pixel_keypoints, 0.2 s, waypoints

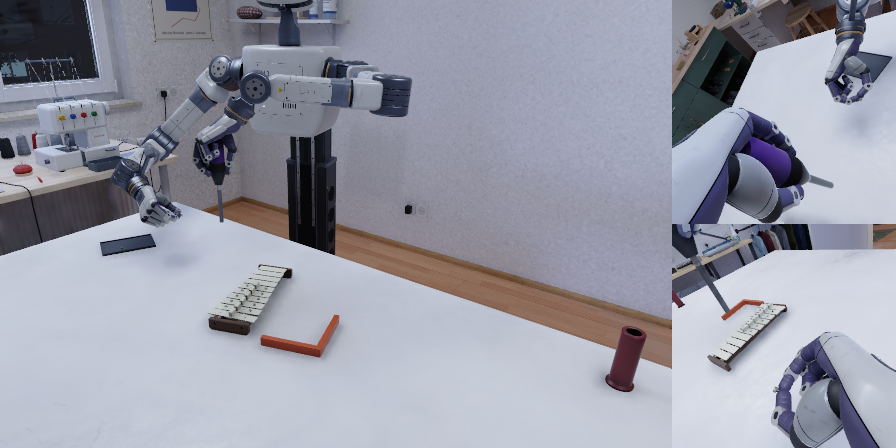R -432 -13 1336, 81 53 25, 4 38 -92, 0, tips 17 39 106, 19 51 108, 7 45 62, -10 43 56, -22 42 51. L -288 -131 1159, 0 93 37, 99 -4 11, 27, tips 15 -23 124, 24 -65 125, 6 -65 125, -10 -44 56, -22 -42 51. Base. Camera 617, 1 -93 -38

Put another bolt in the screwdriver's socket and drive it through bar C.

R314470496358488483356492483t503518488i504483486m500500500r500500501l500500500 L372330520383404518371404520t503464486i498514495m500514494r500500500l500500501 B500500500
